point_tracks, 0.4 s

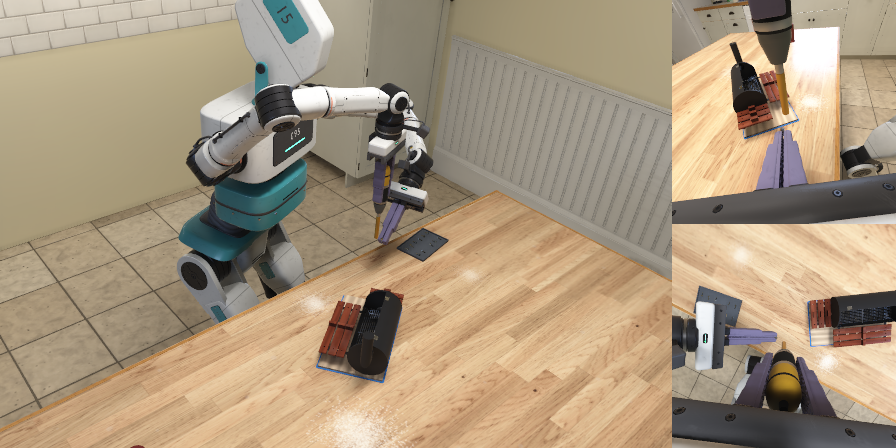R 117 -78 1602, -6 83 55, -48 46 -75, 36. L 132 41 1714, -43 85 -31, -88 -31 37, 2. Base. Camera 1094, 6 -83 -55
0: (385.4, 150.8, 1.536)
1: (385.0, 188.1, 1.623)
2: (375.8, 197.3, 1.581)
10: (399.9, 201.2, 1.751)
11: (379.2, 236.6, 1.718)
12: (386.4, 239.0, 1.710)
base: (0.000, 0.000, 0.000)

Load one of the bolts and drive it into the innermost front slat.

0: (387.2, 149.9, 1.538)
1: (385.9, 188.0, 1.621)
2: (378.4, 195.5, 1.587)
10: (399.9, 201.2, 1.751)
11: (379.3, 236.6, 1.718)
12: (386.1, 239.0, 1.710)
